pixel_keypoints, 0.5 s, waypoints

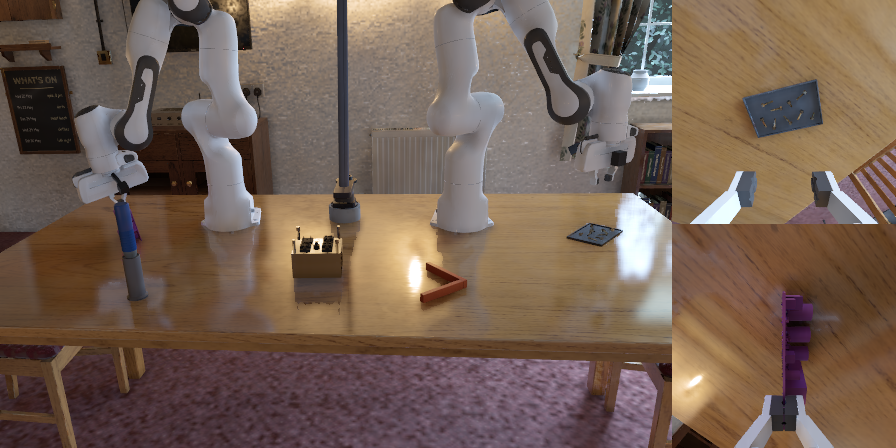R -647 -66 1672, 17 89 43, -77 39 -51, 1. L 721 -124 1513, 4 94 34, 87 -20 46, 46. Camera 585, -4 -94 -34

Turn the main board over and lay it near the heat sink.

R273409502287465500283466502 L768365500
